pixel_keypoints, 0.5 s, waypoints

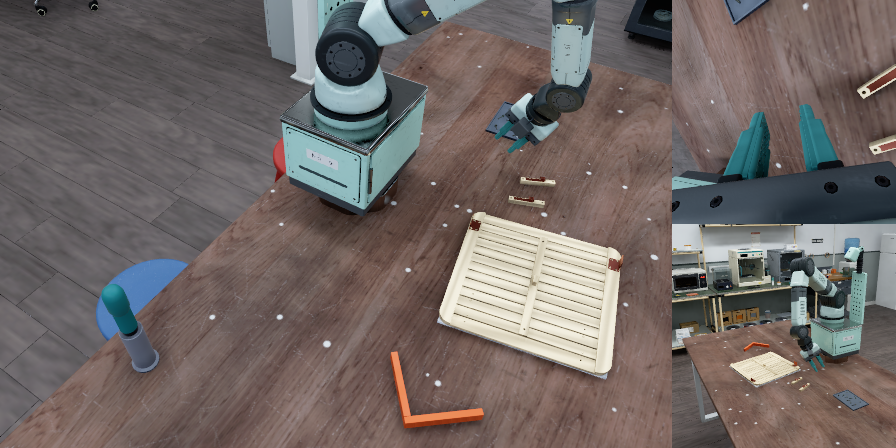R 396 -193 1280, -24 32 92, 66 74 -8, 32. Camera 903, 0 -68 -73

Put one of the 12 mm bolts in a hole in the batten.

R713319549672337541687349553
